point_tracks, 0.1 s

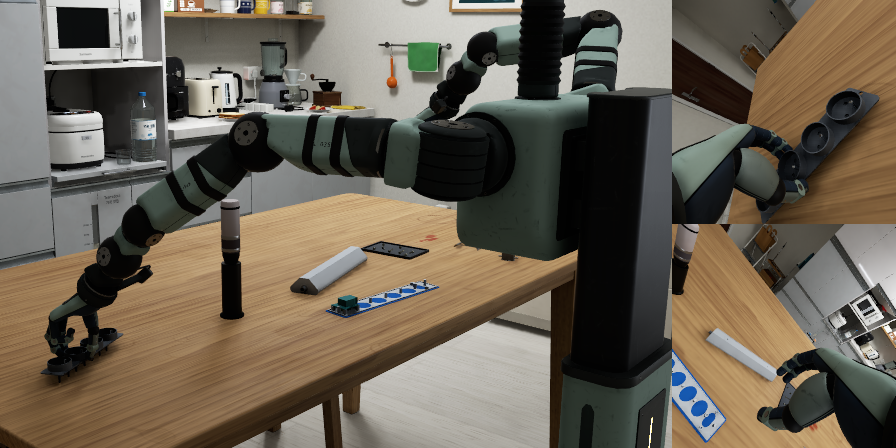R 173 -138 1828, -2 97 22, -77 -16 62, 43, tips 12 11 105, 20 67 105, 5 68 105, -8 34 55. L -435 214 1438, -1 97 22, 96 7 -26, 35, tips 13 -16 104, 20 -63 106, 5 -63 105, -9 -34 55. Base. Camera 1326, 1 -97 -23
0: (418.5, 101.3, 1.802)
1: (428.7, 159.7, 1.809)
2: (404.0, 156.5, 1.848)
3: (0.012, 0.011, 0.105)
4: (0.020, 0.067, 0.105)
5: (0.005, 0.068, 0.105)
6: (-0.008, 0.034, 0.055)
10: (71.1, 282.0, 1.411)
11: (90.0, 352.6, 1.431)
12: (61.0, 349.0, 1.445)
13: (0.013, -0.016, 0.104)
14: (0.020, -0.063, 0.106)
15: (0.005, -0.063, 0.105)
16: (-0.009, -0.034, 0.055)
base: (0.000, 0.000, 0.000)

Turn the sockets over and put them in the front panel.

0: (418.5, 101.4, 1.802)
1: (428.8, 159.7, 1.809)
2: (404.0, 156.5, 1.848)
4: (0.020, 0.067, 0.106)
10: (71.1, 282.1, 1.411)
11: (86.1, 352.2, 1.433)
12: (64.7, 349.6, 1.443)
13: (0.013, -0.022, 0.103)
14: (0.020, -0.061, 0.105)
15: (0.005, -0.062, 0.105)
16: (-0.009, -0.034, 0.053)
